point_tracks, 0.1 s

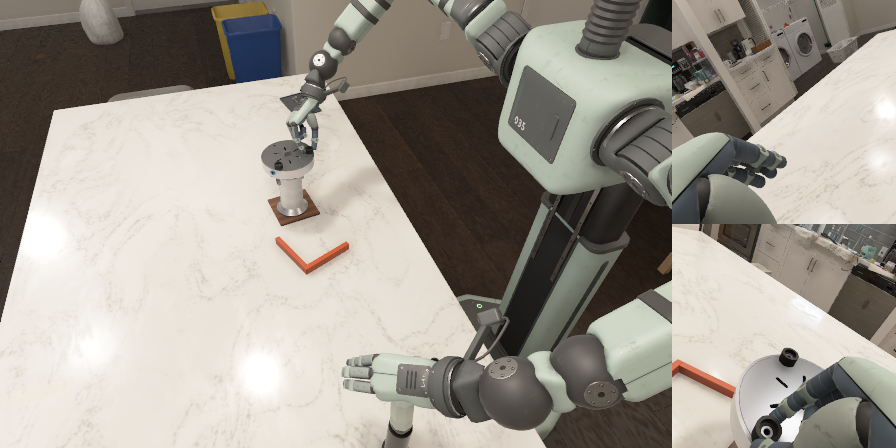R -69 -189 1137, 22 91 35, -85 36 -38, 7, tips 13 25 105, 13 53 106, 5 37 56, -8 35 50. L 67 201 630, -12 33 94, 98 17 7, 81, tips 13 9 104, 18 -86 105, 4 -88 105, -10 -88 102. Base. Camera 1613, -1 -71 -70
0: (294.9, 97.3, 1.094)
1: (311.9, 144.7, 1.142)
2: (302.3, 147.9, 1.132)
3: (0.013, 0.025, 0.105)
4: (0.013, 0.053, 0.106)
5: (0.005, 0.037, 0.056)
6: (-0.008, 0.035, 0.050)
10: (407.3, 367.0, 0.518)
11: (419.6, 375.5, 0.634)
12: (347.6, 365.0, 0.627)
13: (0.013, 0.009, 0.104)
14: (0.018, -0.086, 0.105)
15: (0.004, -0.088, 0.105)
16: (-0.010, -0.088, 0.102)
base: (0.000, 0.000, 0.000)

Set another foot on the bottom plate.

0: (295.3, 98.0, 1.095)
1: (312.1, 145.4, 1.142)
2: (303.0, 148.4, 1.133)
10: (407.2, 367.1, 0.518)
11: (419.4, 375.6, 0.634)
12: (347.5, 365.0, 0.627)
13: (0.013, 0.010, 0.103)
14: (0.018, -0.088, 0.105)
